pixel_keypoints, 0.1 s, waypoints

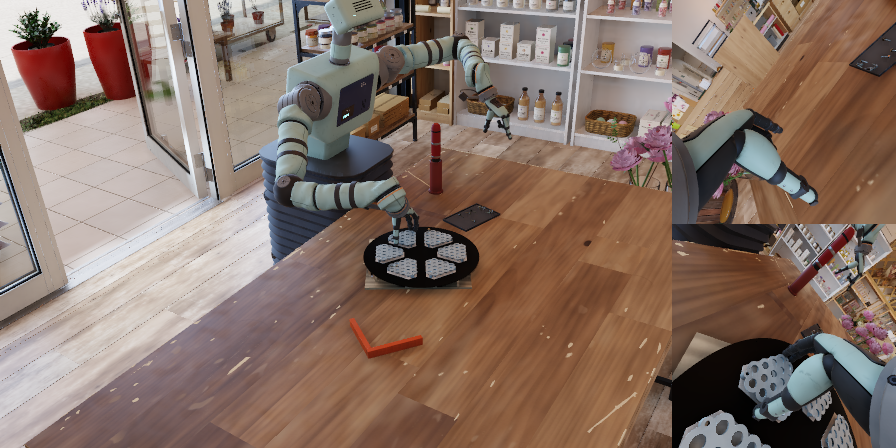R 191 31 1924, 7 87 48, 57 -43 70, 76, tips 13 -4 104, 18 84 105, 3 85 105. L 531 -297 2253, 7 87 48, -69 -31 66, 60, tips 12 11 103, 13 -87 105, 5 -36 62. Base. Camera 1007, -7 -87 -48

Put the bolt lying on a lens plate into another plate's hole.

R566458500558527498576503502t500495499i500502500m500503500 L661311500649360502671369499t500500500i499497499m500500500 B501501500
